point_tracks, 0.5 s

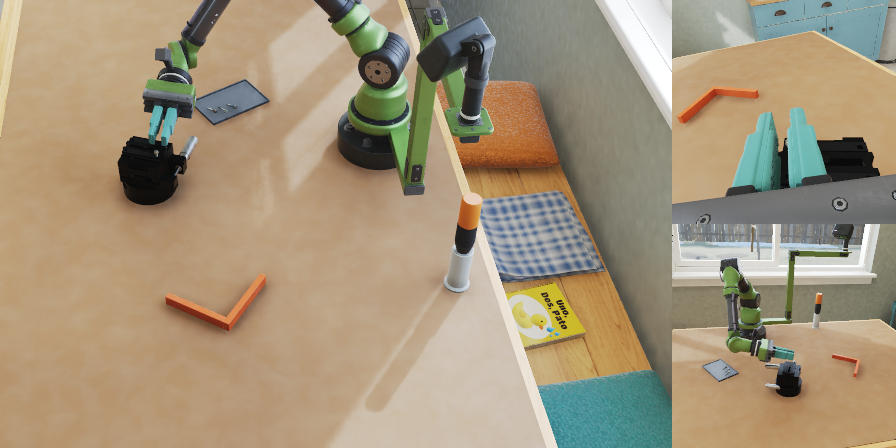R -339 -168 1880, -12 81 -58, -99 -15 -1, 13. Camera 1354, 4 -71 -70
0: (171.2, 89.1, 1.949)
1: (166.5, 136.2, 1.880)
2: (149.3, 133.6, 1.879)

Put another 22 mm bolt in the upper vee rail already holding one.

0: (178.9, 43.4, 1.957)
1: (187.7, 102.4, 1.945)
2: (170.9, 101.5, 1.935)
